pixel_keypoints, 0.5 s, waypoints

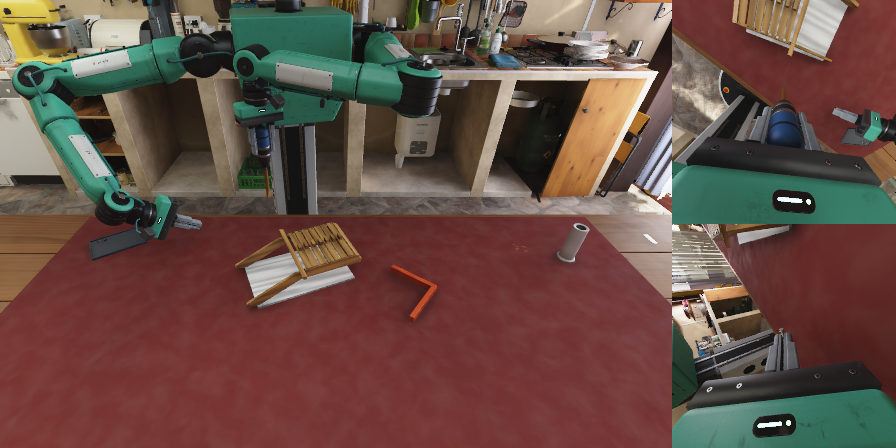R -403 2 1022, 69 20 69, -44 88 18, 2. L -192 -200 933, -1 80 59, -85 30 -43, 36. Base. Camera 700, 1 -80 -60

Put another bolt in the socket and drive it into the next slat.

R335491503379491498379497492 L421316499423386508430384491 B500500500
